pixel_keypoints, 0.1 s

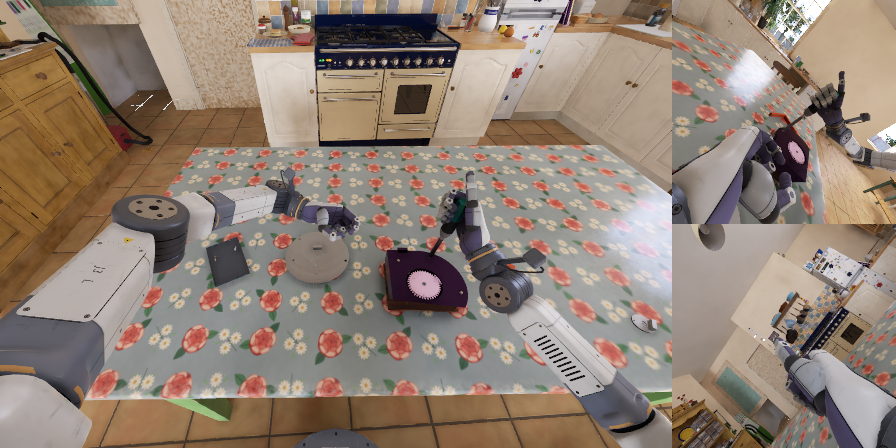R 202 -56 542, -86 -48 16, 50 -77 40, 0, tips 67 94 79, 22 41 72, 5 37 69, -11 35 66, -27 38 68. L 31 34 634, 50 75 -42, -84 31 -45, 4, tips 17 -33 106, 18 -61 107, 6 -43 74, -10 -40 66, -21 -39 59. Base. Camera 1390, 0 -68 -73

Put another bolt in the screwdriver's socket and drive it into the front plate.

R646490506589458516592448517t497502500i500500497m500502494r500501496l500501496 L488467499508520501514518496t500500500i500500500m500500500r500500500l500500500 B500500500
